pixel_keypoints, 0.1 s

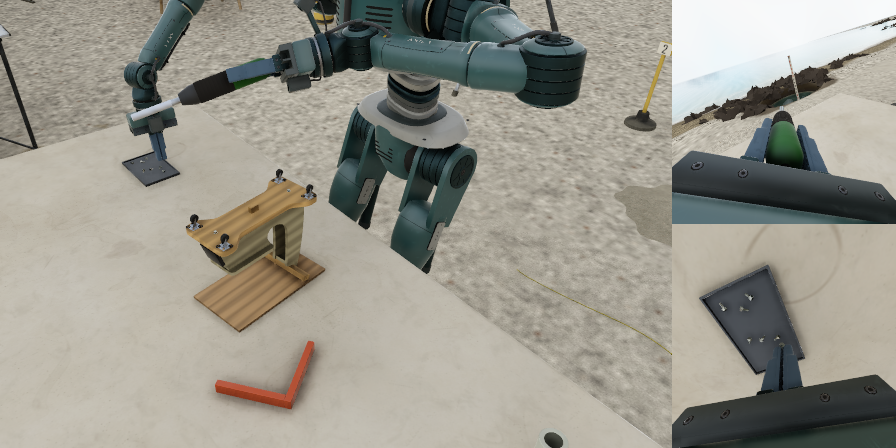R -455 -180 1508, 8 86 51, 86 -32 40, 2. L -159 -233 915, -96 26 -12, -16 -14 98, 34. Base. Camera 800, 0 -80 -60

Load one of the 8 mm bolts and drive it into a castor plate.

R318329491330398483334395484 L470262506396272498395263534 B500500500
